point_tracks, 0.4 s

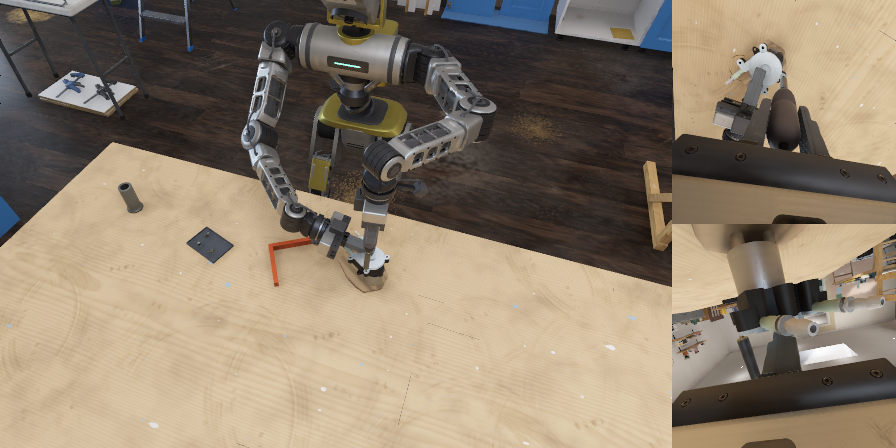R 84 65 1110, 92 39 -2, 32 -72 61, 0. L 80 18 980, -3 65 76, -17 75 -64, 32. Base. Camera 1002, -1 -65 -76
0: (324.7, 230.0, 1.113)
1: (367.6, 252.0, 1.104)
2: (369.8, 245.9, 1.116)
10: (376.8, 193.2, 0.889)
11: (369.6, 240.1, 0.964)
12: (372.3, 222.3, 0.997)
base: (0.000, 0.000, 0.000)

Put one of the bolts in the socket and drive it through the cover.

0: (324.5, 231.4, 1.116)
1: (367.0, 253.7, 1.109)
2: (369.2, 247.7, 1.121)
10: (372.3, 193.8, 0.893)
11: (367.6, 239.2, 0.970)
12: (369.9, 224.9, 0.997)
